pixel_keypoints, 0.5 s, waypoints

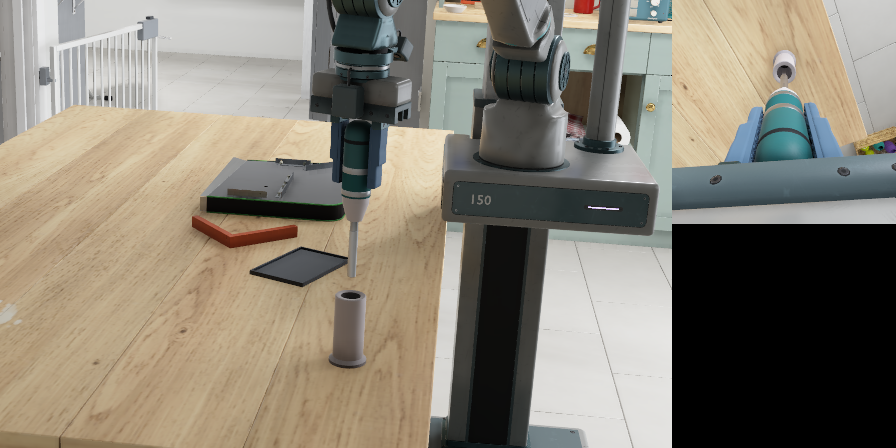R 25 -59 1350, -5 95 30, 88 18 -43, 36. Base. Camera 581, 4 -96 -29

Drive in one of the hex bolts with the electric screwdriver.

R519249512498393508532400512 B500500500
